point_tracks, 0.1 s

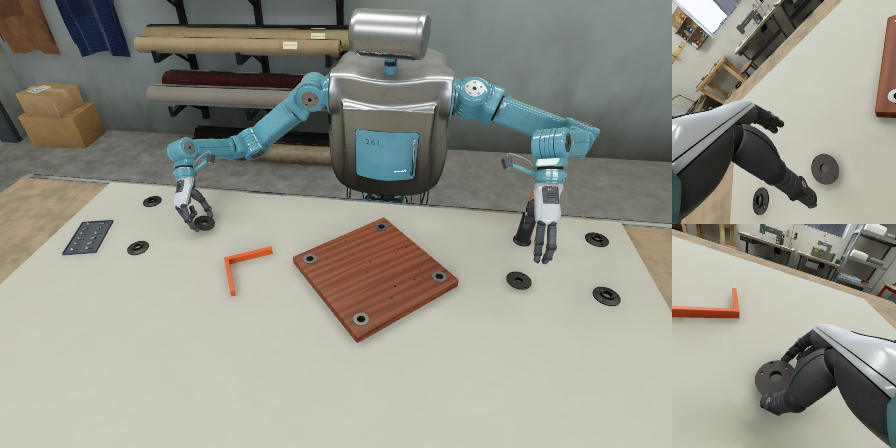R -403 -8 1243, 43 79 44, -35 60 -72, 37, tips 15 10 124, 16 80 125, 6 44 69. L 458 39 958, 3 78 63, 9 -63 77, 96, tips 15 12 123, 21 -106 124, 4 -106 125. Base. Camera 1550, -3 -78 -63
0: (177.6, 187.5, 1.190)
1: (206.7, 215.0, 1.263)
2: (195.7, 226.1, 1.222)
3: (0.015, 0.010, 0.124)
4: (0.016, 0.080, 0.125)
5: (0.006, 0.044, 0.069)
10: (547.5, 197.6, 0.882)
11: (525.6, 223.9, 1.002)
12: (539.4, 257.0, 0.913)
13: (0.015, 0.012, 0.123)
14: (0.021, -0.106, 0.124)
15: (0.004, -0.106, 0.125)
base: (0.000, 0.000, 0.000)

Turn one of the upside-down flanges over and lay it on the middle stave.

0: (183.2, 184.1, 1.173)
1: (204.0, 214.4, 1.254)
2: (195.8, 222.5, 1.224)
3: (0.016, 0.022, 0.123)
4: (0.017, 0.068, 0.124)
5: (0.006, 0.044, 0.066)
10: (547.6, 197.6, 0.882)
11: (525.6, 223.9, 1.002)
12: (539.4, 257.0, 0.913)
